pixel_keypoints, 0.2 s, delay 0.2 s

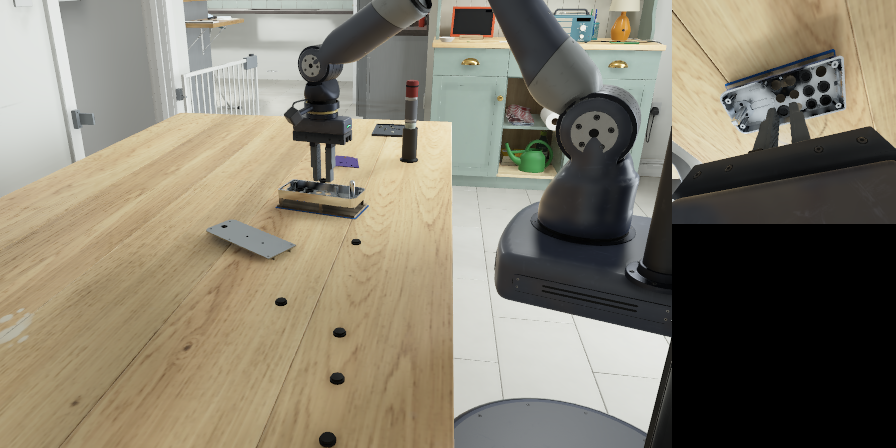R -26 -101 1197, 1 93 38, -93 -13 35, 17. Base. Camera 429, 0 -93 -38

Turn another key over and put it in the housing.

R476349504485435505470432503
